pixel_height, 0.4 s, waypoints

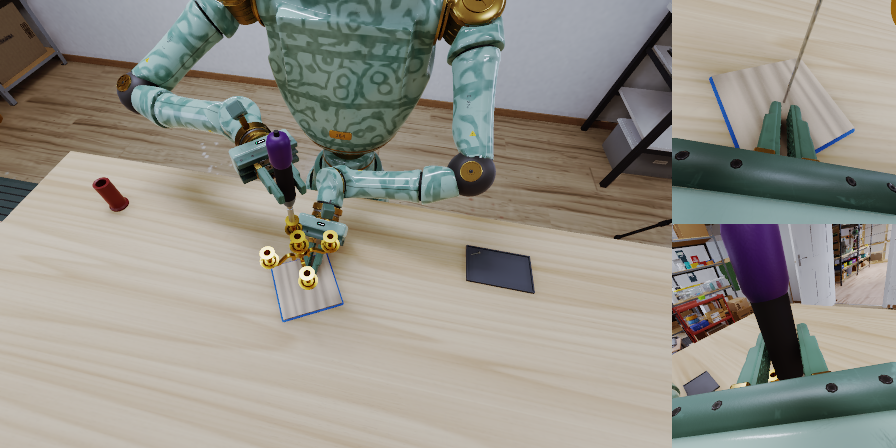R -75 413 353, 53 0 -85, -85 0 -53, 29. L -57 669 336, -27 49 -83, -95 0 31, 9. Base. Camera 690, 0 82 57, 100 0 0

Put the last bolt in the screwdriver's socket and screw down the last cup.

R287183294500500500472 L309270017501500499501 B500500500
